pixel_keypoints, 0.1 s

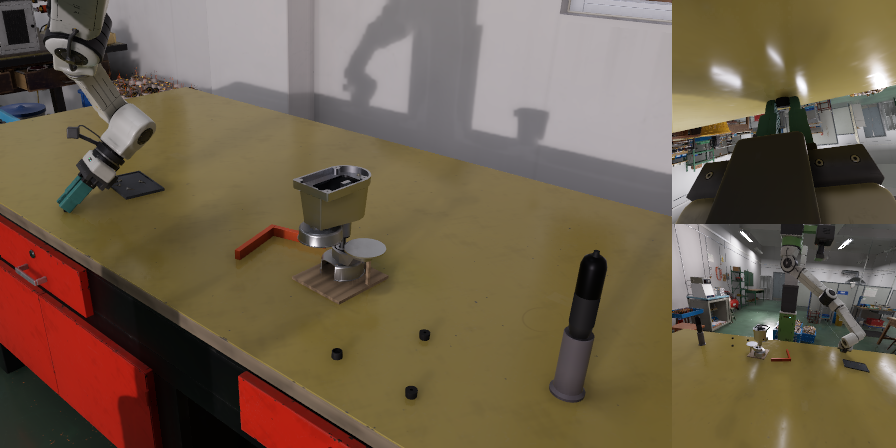R -592 -46 1405, -64 76 -6, 52 37 -77, 16. Base. Camera 1346, 2 -90 -43

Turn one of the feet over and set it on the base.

R261400492229463498232471501 B500500500
